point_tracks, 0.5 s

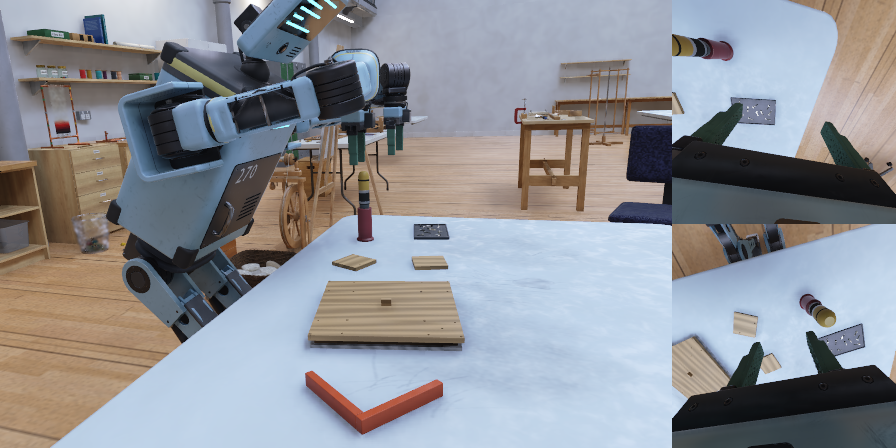R 54 -165 1275, 4 97 24, 30 -24 92, 60. L 177 -223 1493, 4 97 25, 30 -25 92, 110. Base. Camera 385, -4 -97 -24
0: (355.2, 109.2, 1.247)
1: (352.2, 159.7, 1.238)
2: (360.5, 155.9, 1.313)
10: (394.1, 106.1, 1.464)
11: (398.8, 145.3, 1.553)
12: (390.2, 150.1, 1.433)
base: (0.000, 0.000, 0.000)

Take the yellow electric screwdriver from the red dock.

0: (355.3, 109.2, 1.246)
1: (352.2, 159.7, 1.238)
2: (360.5, 155.9, 1.312)
10: (394.1, 106.0, 1.463)
11: (398.8, 145.3, 1.552)
12: (390.2, 150.1, 1.433)
base: (-0.005, 0.055, 0.000)
